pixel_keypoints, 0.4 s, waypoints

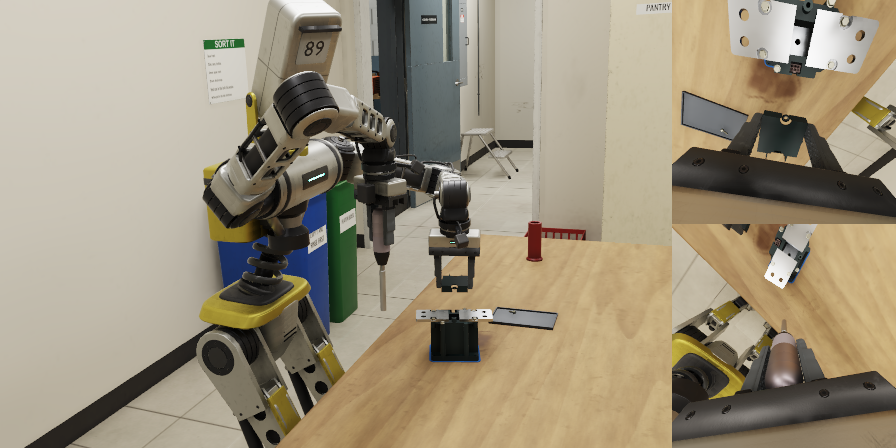R 91 26 1421, 5 97 25, 58 17 -79, 35. L 268 132 1601, 6 94 33, -98 -2 22, 59. Base. Camera 667, -6 -97 -25

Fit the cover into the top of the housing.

R541429499537514495550519502 L617521438600599437632600441 B500500500
